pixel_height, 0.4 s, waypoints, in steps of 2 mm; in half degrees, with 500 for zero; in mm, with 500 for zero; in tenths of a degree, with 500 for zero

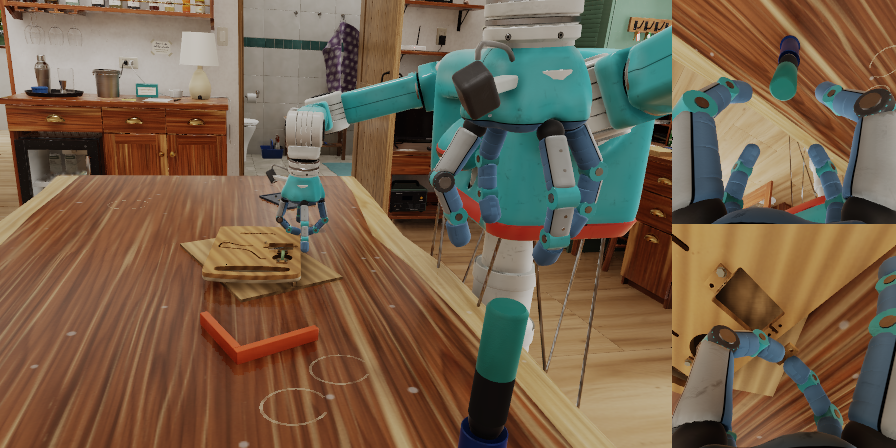R -53 349 1022, 0 100 2, 99 0 12, 5, tips 0 -9 111, 87 0 116, 0 9 111, -87 0 116. L 138 113 373, 9 100 4, -99 9 -14, 69, tips 0 42 123, 42 0 123, 0 -41 123, -41 0 123. Base. Camera 1166, 1 30 95, 100 -5 0

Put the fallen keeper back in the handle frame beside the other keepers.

R296239402500505501495t500502499i500500500m500497498r500500500 L515225526500500500501t500500500i500500500m500499500r500500500 B500500500
